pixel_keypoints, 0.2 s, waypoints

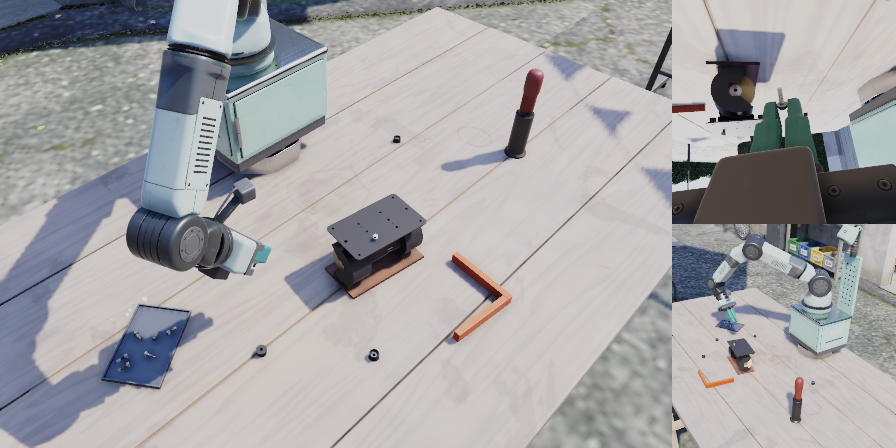R -123 43 911, 37 12 92, -84 -38 39, 8. Camera 814, -1 -71 -71

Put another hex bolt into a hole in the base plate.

R390523506444535500435526498
